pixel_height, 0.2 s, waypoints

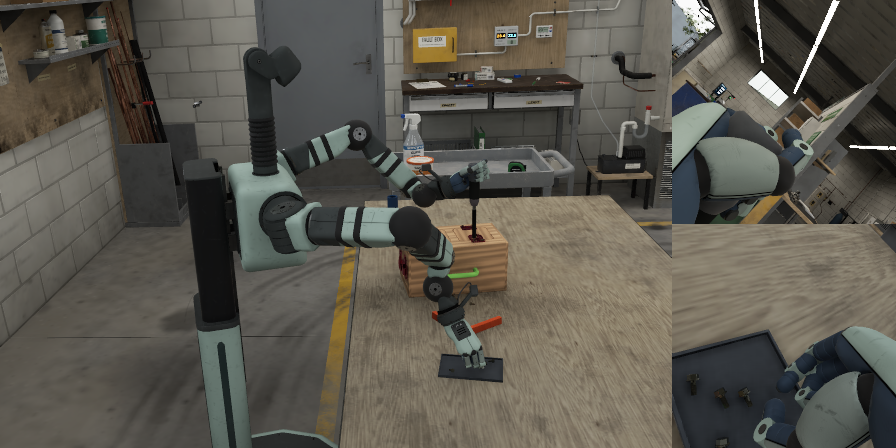R 287 868 1375, 24 95 22, 29 14 -95, 2, tips 14 29 90, 15 50 92, 5 36 62, -8 34 56. L 391 515 1778, 57 -31 -77, -73 24 -64, 0, tips 33 -54 86, 16 -30 65, 4 -27 61, -8 -25 56. Base. Camera 892, -2 34 94, 100 5 0

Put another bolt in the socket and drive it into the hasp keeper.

R475362024500500500499t500500500i500500500m500500500r500500500 L487169376500500500500t496490494i500493478m500489484r500489485 B500500500
